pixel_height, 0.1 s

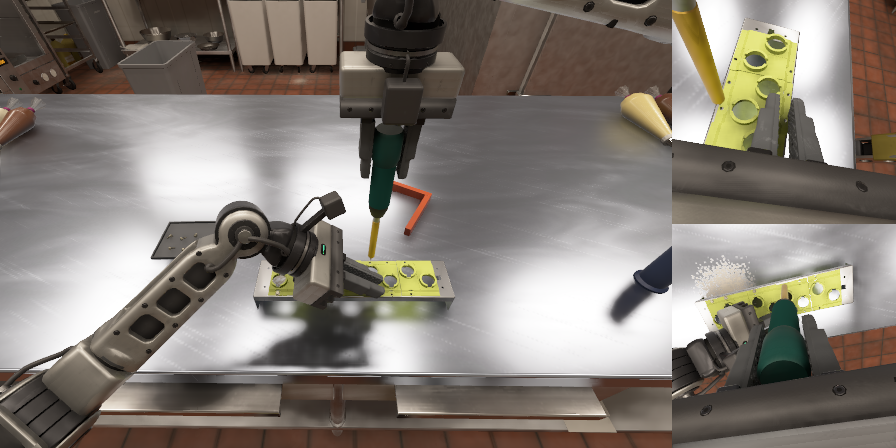R 59 207 307, -1 100 2, 100 1 0, 34. L 57 379 251, 82 58 0, -1 0 -100, 10. Base. Head 0 45. Camera 441, 0 71 71, 100 0 0

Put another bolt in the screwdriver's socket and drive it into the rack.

R382168230500500500490 L373284062 B500500500
